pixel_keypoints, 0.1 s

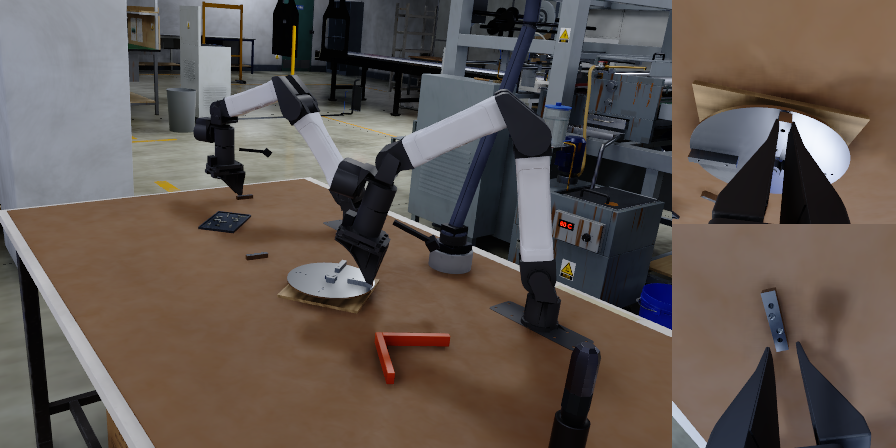R -295 -102 1858, -5 94 34, 53 31 -79, 21. L 72 109 1247, -31 87 38, -30 29 -91, 10. Camera 531, 6 -95 -31

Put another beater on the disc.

R402391500 L554502500533581504535576497
